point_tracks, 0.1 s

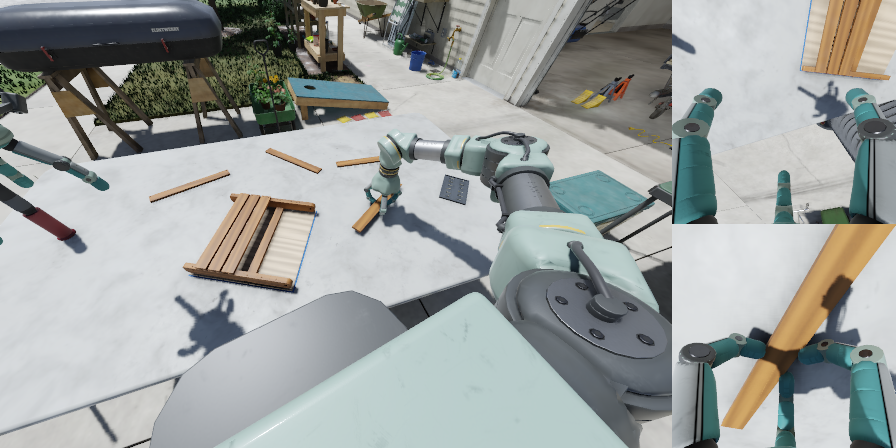R 161 -65 807, 0 64 77, 79 47 -39, 36, tips 0 -30 133, 19 15 131, -19 15 131. L -489 -42 371, 0 63 77, 89 -35 29, 142, tips 0 82 147, 71 -41 147, -71 -41 147. Base. Head -27 51. Camera 1359, 0 -63 -77
0: (385.5, 178.9, 0.715)
1: (373.1, 201.7, 0.818)
2: (386.6, 208.6, 0.797)
3: (0.000, -0.030, 0.133)
4: (0.019, 0.015, 0.131)
5: (-0.019, 0.015, 0.131)
10: (-59.7, 128.1, 0.278)
11: (97.8, 183.2, 0.394)
12: (-27.1, 214.5, 0.347)
13: (0.000, 0.082, 0.147)
14: (0.071, -0.041, 0.147)
15: (-0.071, -0.041, 0.147)
base: (0.000, 0.000, 0.000)
head: (-0.467, 0.882)

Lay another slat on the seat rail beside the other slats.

0: (386.6, 174.7, 0.701)
1: (375.6, 199.4, 0.802)
2: (385.7, 204.4, 0.786)
3: (0.000, -0.022, 0.130)
4: (0.018, 0.010, 0.129)
5: (-0.016, 0.009, 0.129)
10: (-60.0, 128.1, 0.278)
11: (97.6, 183.2, 0.394)
12: (-27.1, 214.5, 0.348)
head: (-0.465, 0.882)
